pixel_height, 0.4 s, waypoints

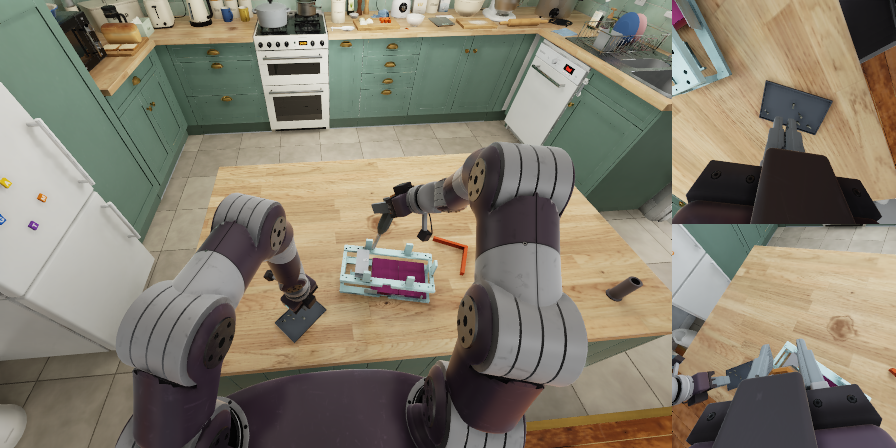R 128 578 556, -51 68 52, 78 12 61, 35. L -94 813 374, 5 99 14, -61 14 -78, 6. Base. Camera 934, 0 76 64, 100 0 0

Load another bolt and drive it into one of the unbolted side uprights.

R393196349499518487490 L300305104497417499502 B500500500
